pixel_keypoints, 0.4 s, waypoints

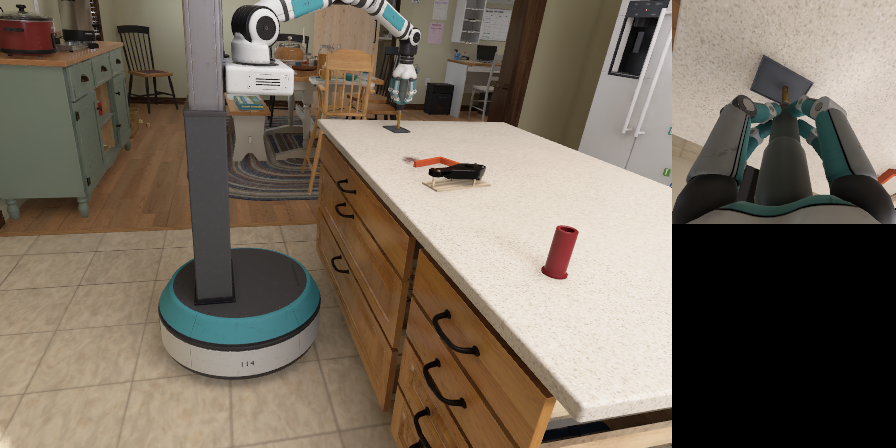R 278 -528 1907, -7 89 44, -8 44 -90, 24, tips 0 -19 146, 20 -6 146, 12 17 145, -12 17 146, -18 -5 145. Base. Camera 1184, 6 -91 -41

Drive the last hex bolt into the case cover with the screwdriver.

R568271501562314497566316505t496526483i458515458m477462460r524471473l538513467 B500500500
